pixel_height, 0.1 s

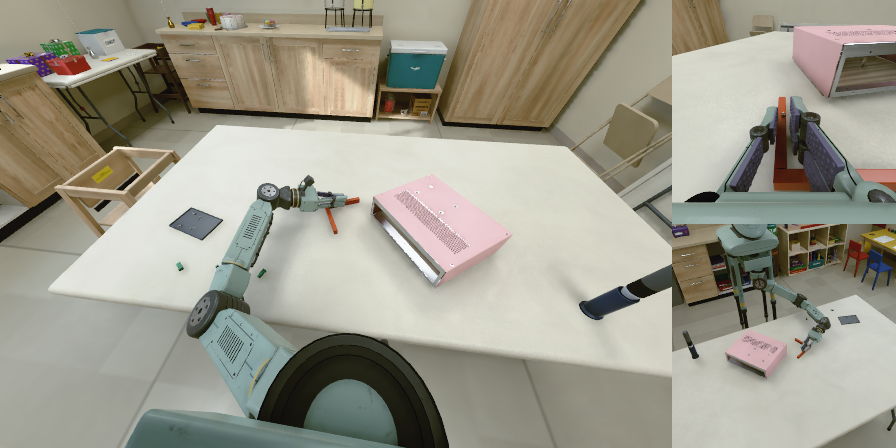R 14 539 591, 93 26 27, 28 0 -96, 14. Base. Camera 576, 0 75 66, 100 0 0

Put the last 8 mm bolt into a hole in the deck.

R340197037 B500500500
